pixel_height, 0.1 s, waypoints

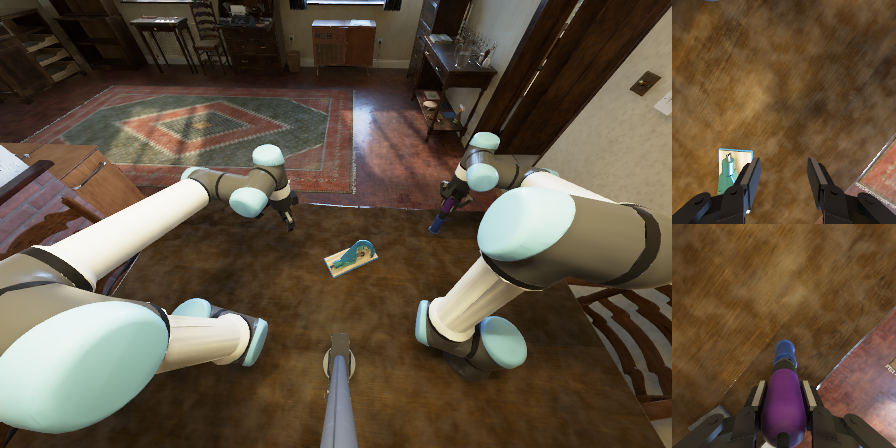R 463 672 626, 0 100 -1, -59 1 81, 35. L -178 636 505, 0 100 1, -51 -1 86, 50. Camera 857, 0 79 61, 100 0 0

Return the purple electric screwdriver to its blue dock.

R448203184501500501466 L286221221500500499501
